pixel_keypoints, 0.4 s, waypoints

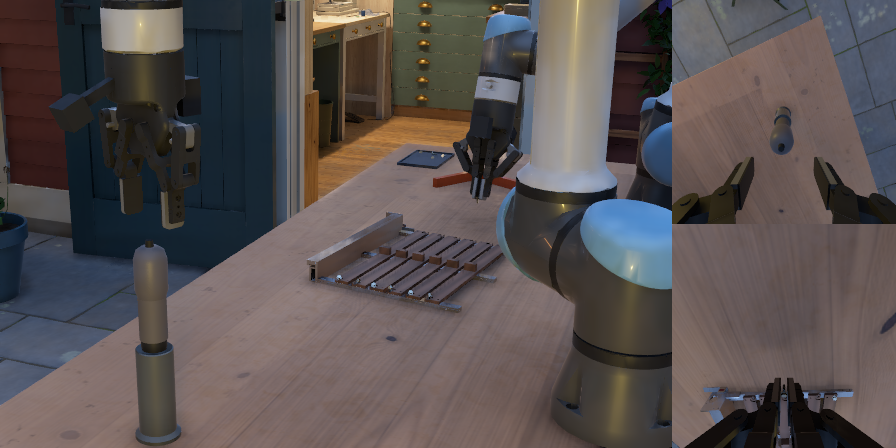R 258 -69 1684, -15 98 9, 84 18 -52, 6. L -183 -23 939, -1 96 29, -71 -21 67, 63. Camera 513, 1 -96 -29

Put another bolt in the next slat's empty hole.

R668364465648465454660468456 L310284500
